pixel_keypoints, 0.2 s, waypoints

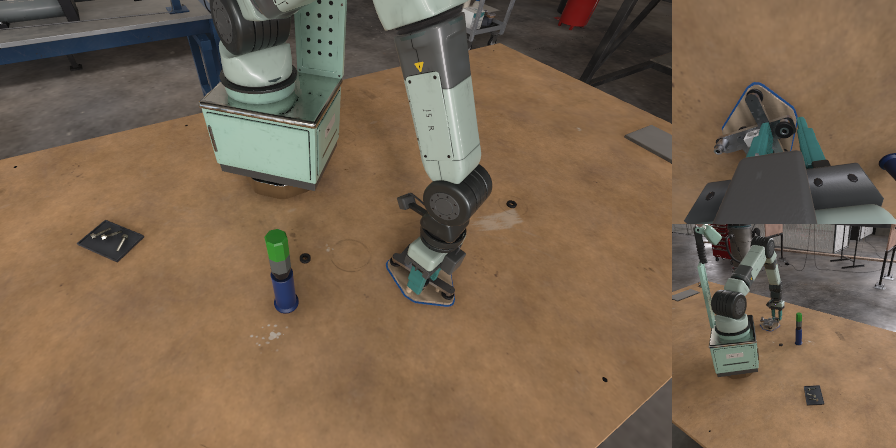R 165 104 648, -2 66 75, -74 49 -46, 37. Camera 605, 3 -67 -75

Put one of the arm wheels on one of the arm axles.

R601521500594569498577592502
